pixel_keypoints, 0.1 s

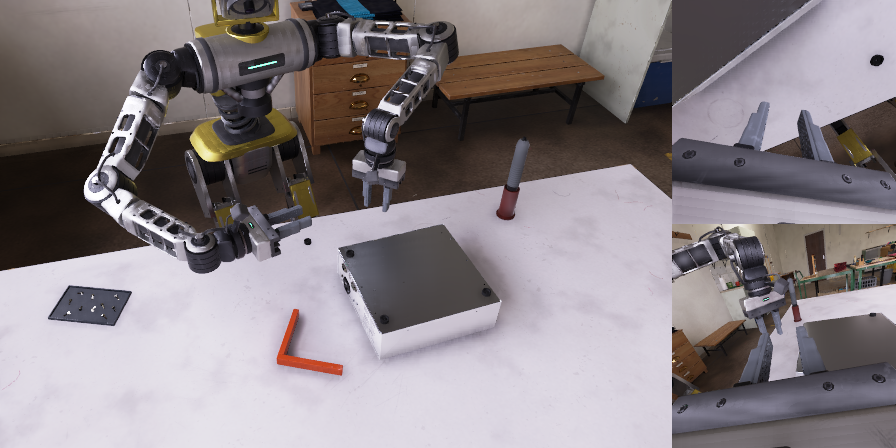R -71 -15 1152, 86 -33 38, 51 56 -65, 30. L 96 -49 1338, 0 76 65, -90 -29 34, 36. Base. Camera 1710, 0 -76 -65

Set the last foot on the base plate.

R410518500459478500470498500 L521407501510464503529476500 B500500500
